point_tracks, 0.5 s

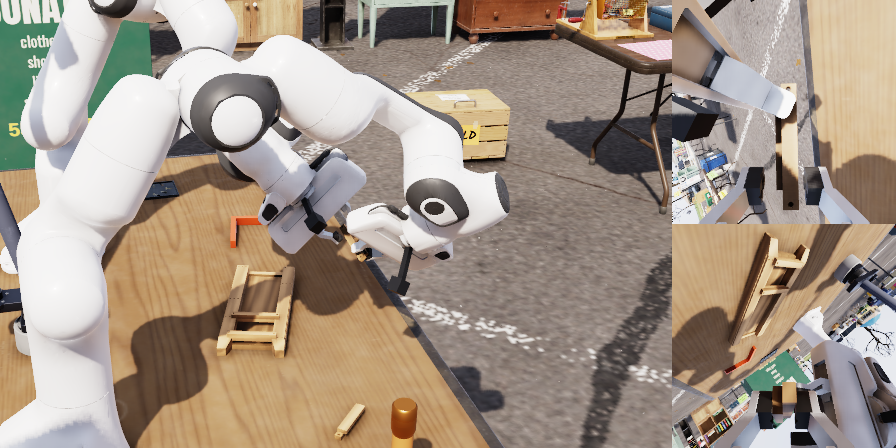R 50 48 1582, -78 35 53, -63 -38 -68, 14. L 14 9 1610, 72 65 24, -69 68 26, 28. Camera 940, 2 -90 -43
0: (419.2, 226.6, 1.519)
1: (369.2, 253.3, 1.594)
2: (357.5, 246.4, 1.571)
10: (293.7, 184.1, 1.581)
11: (333.4, 236.7, 1.616)
12: (351.9, 218.6, 1.604)

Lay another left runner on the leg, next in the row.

0: (419.3, 226.6, 1.519)
1: (366.9, 252.0, 1.589)
2: (360.0, 247.9, 1.575)
10: (299.1, 187.9, 1.584)
11: (343.9, 235.1, 1.616)
12: (351.7, 227.5, 1.610)
